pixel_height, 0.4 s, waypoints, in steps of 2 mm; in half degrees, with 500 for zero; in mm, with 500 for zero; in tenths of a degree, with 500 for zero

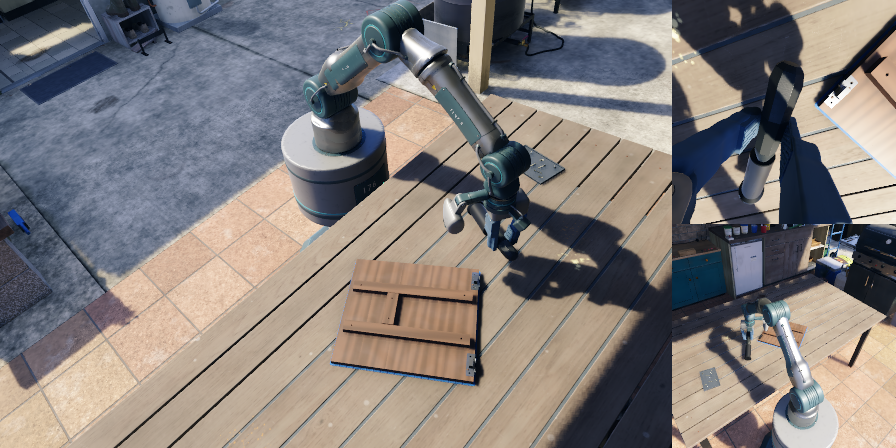R 243 946 785, 0 100 1, -98 0 -19, 29. Base. Camera 1770, -11 72 69, 99 15 0

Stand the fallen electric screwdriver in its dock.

R478211444455526497490 B500500500
